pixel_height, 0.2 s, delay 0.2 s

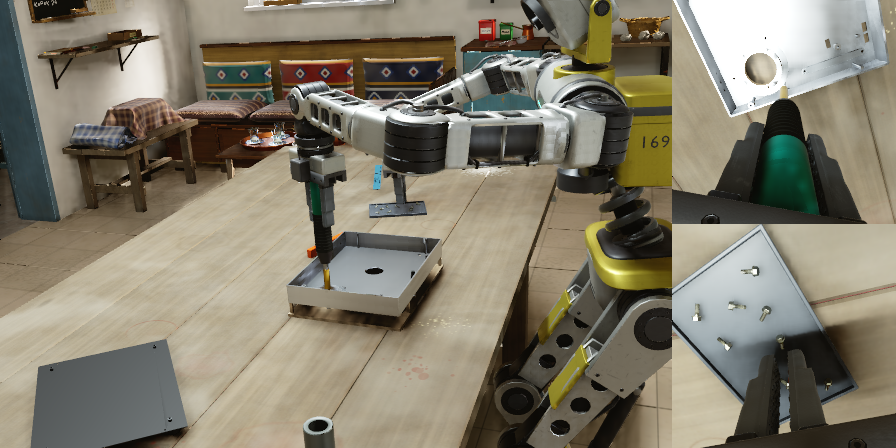R 126 617 1840, 5 100 -2, 36 0 93, 9. L -59 440 1243, 0 100 0, 57 0 -82, 31. Base. Camera 647, -3 34 94, 100 7 0

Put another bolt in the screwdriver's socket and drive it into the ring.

R400201020500500500501 L320216205500500500469 B500500500
